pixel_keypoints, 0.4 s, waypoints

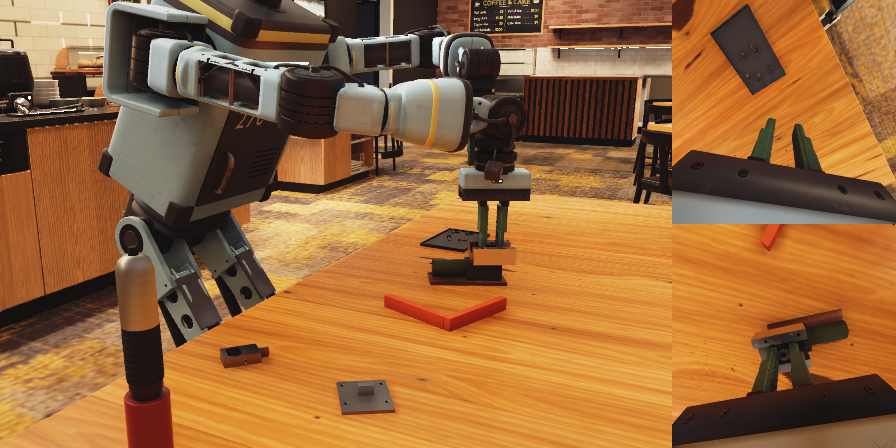R 264 28 1130, 1 97 24, -100 0 3, 17. L 310 -139 1472, 0 97 23, -23 -22 95, 25. Base. Camera 369, -1 -97 -24

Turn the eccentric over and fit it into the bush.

R655424501658528501646528501 L640323500634403500642407500 B500500500
